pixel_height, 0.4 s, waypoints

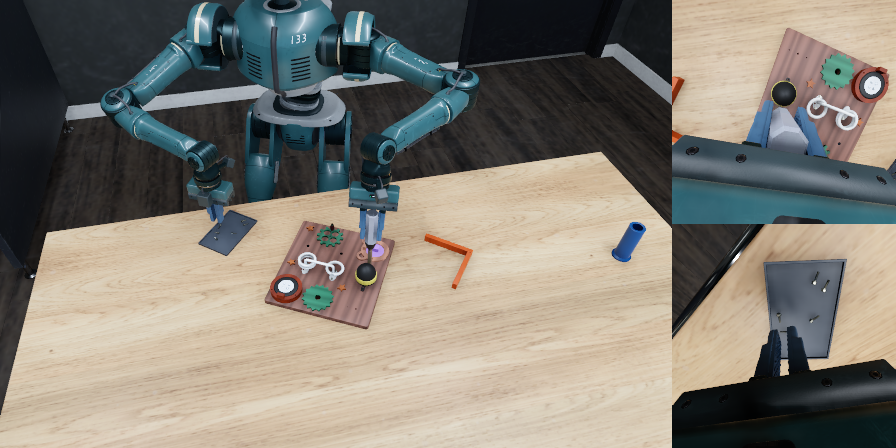R -333 990 997, -1 100 -1, 96 0 -28, 10. L 76 883 830, -5 94 -33, -99 0 15, 28. Base. Camera 1044, 0 72 70, 100 1 0

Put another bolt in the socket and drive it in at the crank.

R216216054 L370234157499499500473 B500500500
